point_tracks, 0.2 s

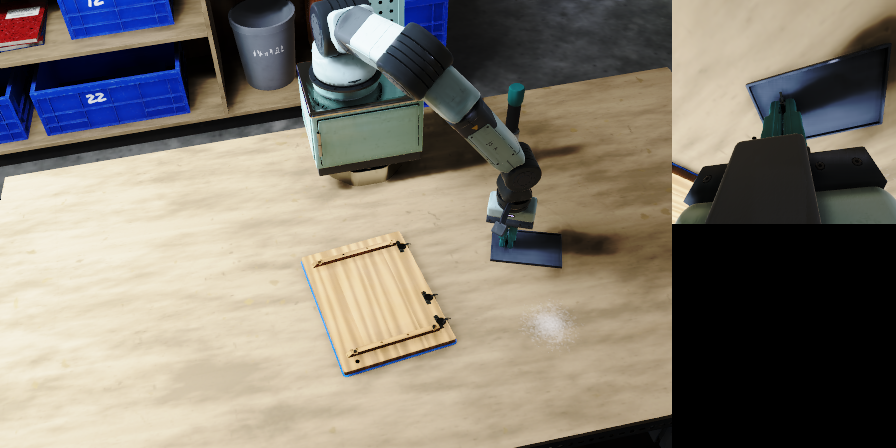R 370 34 1558, 8 65 76, 96 16 -24, 6. Camera 1173, -6 -70 -71
0: (511.8, 201.5, 1.468)
1: (500.0, 237.7, 1.562)
2: (512.3, 239.7, 1.555)

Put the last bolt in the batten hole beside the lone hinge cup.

0: (511.5, 196.3, 1.457)
1: (501.2, 233.3, 1.550)
2: (510.7, 234.9, 1.545)
